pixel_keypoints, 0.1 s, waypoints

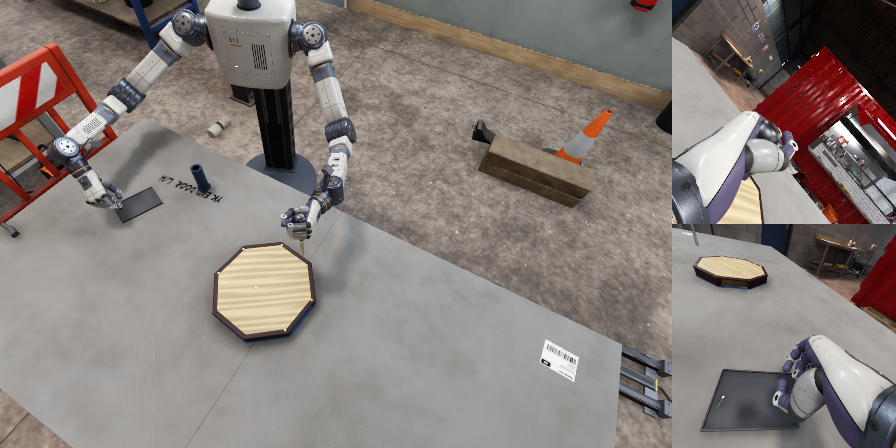R -744 -76 1181, 35 42 84, 34 77 -53, 4, tips 18 34 106, 18 61 108, 6 43 74, -10 40 66, -21 39 60. L -156 6 902, -94 22 -27, -35 -71 61, 0, tips 36 -63 102, 20 -36 71, 5 -34 71, -9 -30 66, -21 -28 66. Base. Camera 1048, 5 -54 -84

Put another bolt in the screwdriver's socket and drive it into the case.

R254441523282468520282473525t500500500i500500500m500500500r500500500l500500500 L487496517445510515447518516t499498499i501492485m500489486r499488489l499488481 B500501500
